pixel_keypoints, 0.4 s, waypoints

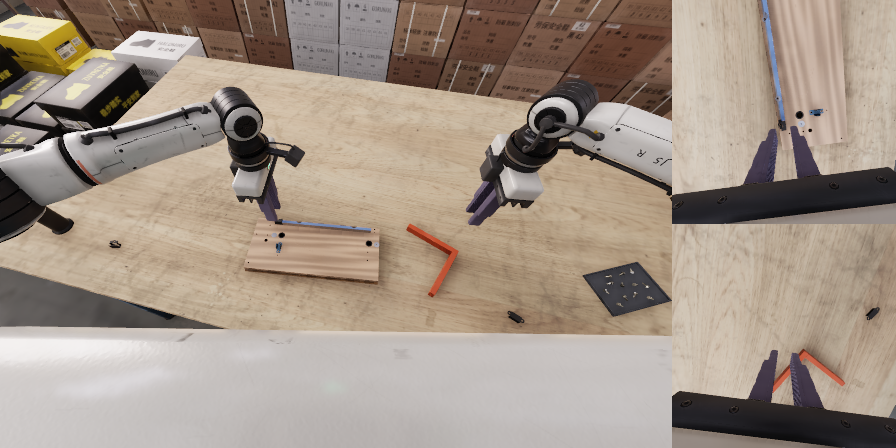R 305 -21 580, 0 52 86, -10 85 -51, 22. L -148 -32 620, 1 52 86, -11 85 -51, 23. Base. Camera 592, 0 -52 -86

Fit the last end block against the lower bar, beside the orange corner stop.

R666430500635472500638496500 L421417470432483474437460475 B499500500
